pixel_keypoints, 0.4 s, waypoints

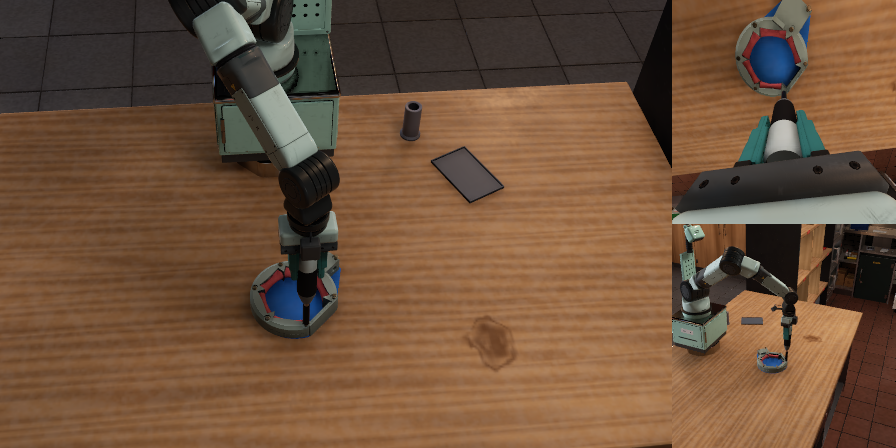R -50 79 1568, -4 67 75, 99 -7 12, 36. Camera 1429, 4 -66 -75

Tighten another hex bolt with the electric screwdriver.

R471500502458569502483566501
